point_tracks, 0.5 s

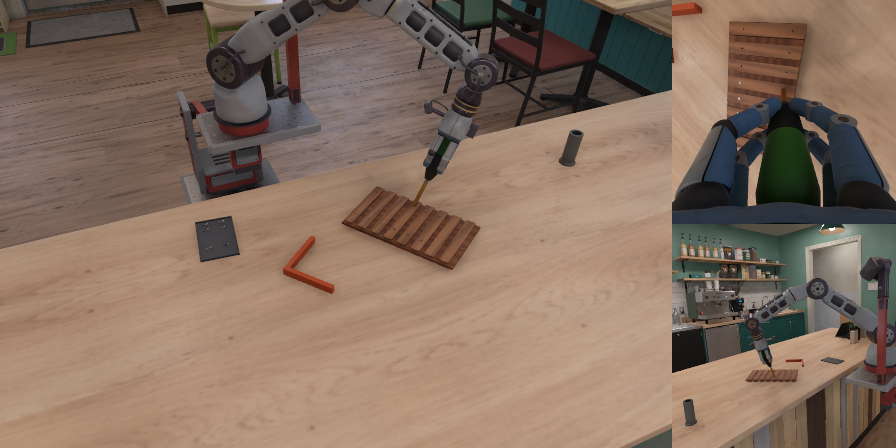R 253 -151 1367, -33 79 52, 37 -40 84, 7, tips 20 -10 145, 18 13 146, -18 13 145, -18 -11 145. Base. Camera 928, 0 -75 -66
0: (455.6, 121.7, 1.305)
1: (433.3, 165.1, 1.356)
2: (435.5, 161.9, 1.378)
3: (0.020, -0.010, 0.145)
4: (0.018, 0.013, 0.146)
5: (-0.018, 0.013, 0.145)
6: (-0.018, -0.011, 0.145)
base: (0.000, 0.000, 0.000)

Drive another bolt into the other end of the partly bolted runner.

0: (449.4, 115.5, 1.297)
1: (424.4, 158.2, 1.345)
2: (425.7, 156.2, 1.362)
3: (0.018, 0.002, 0.140)
4: (0.019, -0.008, 0.136)
5: (-0.017, -0.008, 0.135)
6: (-0.017, 0.010, 0.134)
